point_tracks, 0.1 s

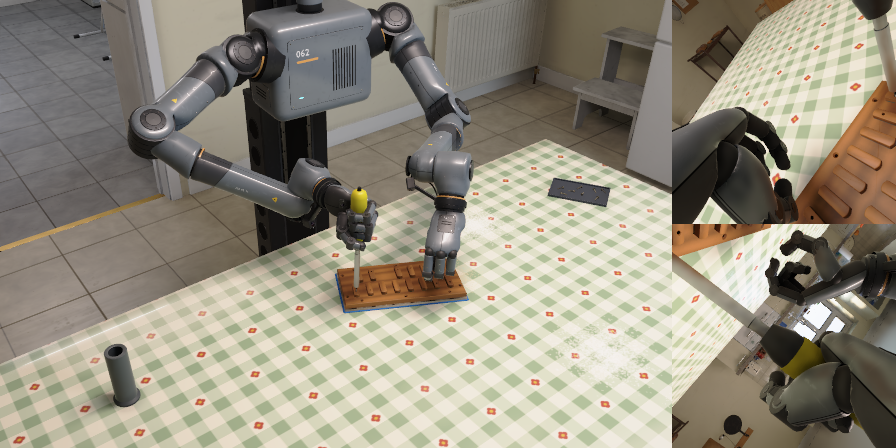R 40 33 1329, -3 58 -81, 100 5 0, 0, tips 38 57 105, 24 36 71, 6 36 70, -12 32 64. L 204 105 1443, 1 84 55, 22 -53 82, 1, tips 17 -34 107, 25 -59 109, 6 -44 75, -13 -40 67. Base. Camera 950, -2 -84 -55
0: (356.3, 204.9, 1.427)
1: (350.6, 239.8, 1.329)
2: (361.0, 240.3, 1.329)
3: (0.038, 0.057, 0.105)
4: (0.024, 0.036, 0.071)
5: (0.006, 0.036, 0.070)
6: (-0.012, 0.032, 0.064)
10: (437.4, 225.1, 1.378)
11: (434.0, 270.5, 1.452)
12: (432.9, 276.6, 1.435)
13: (0.017, -0.034, 0.107)
14: (0.025, -0.059, 0.109)
15: (0.006, -0.044, 0.075)
16: (-0.013, -0.040, 0.067)
base: (0.000, 0.000, 0.000)

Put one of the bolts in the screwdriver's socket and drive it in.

0: (356.2, 205.1, 1.428)
1: (350.6, 240.1, 1.331)
2: (361.0, 240.7, 1.330)
3: (0.037, 0.062, 0.103)
4: (0.025, 0.044, 0.057)
5: (0.006, 0.045, 0.056)
6: (-0.013, 0.043, 0.053)
10: (437.4, 225.0, 1.378)
11: (433.9, 270.4, 1.452)
12: (432.8, 276.4, 1.435)
